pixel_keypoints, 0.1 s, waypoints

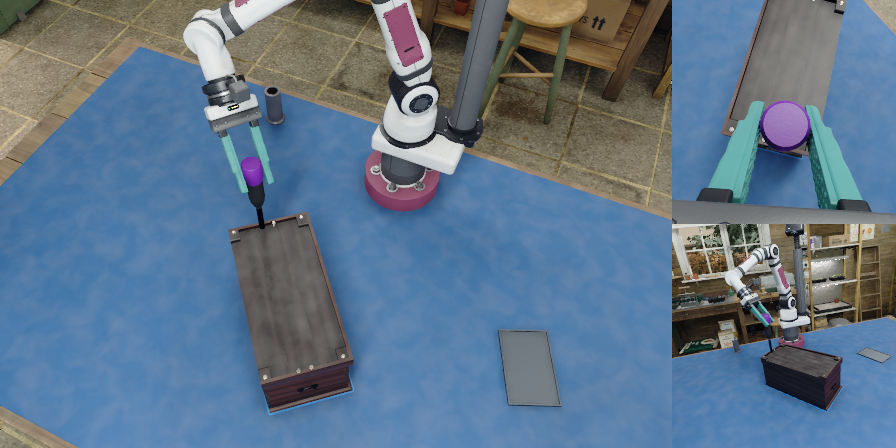R -135 -73 985, 27 91 31, -90 35 -25, 35. Camera 1068, 0 -57 -82

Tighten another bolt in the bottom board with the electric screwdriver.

R395333501431429500407442503
